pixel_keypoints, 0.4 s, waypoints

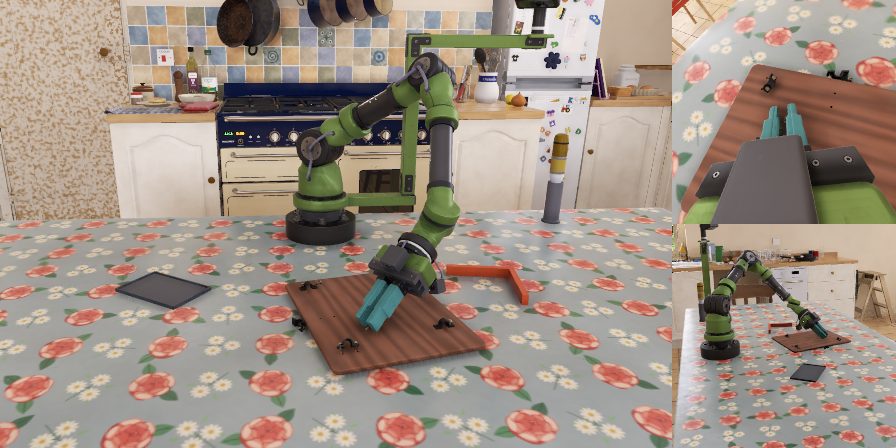R 54 148 861, -57 74 -35, -71 -22 67, 12. Camera 433, 1 -95 -31

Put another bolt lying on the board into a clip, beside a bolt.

R572552500537642505528636495
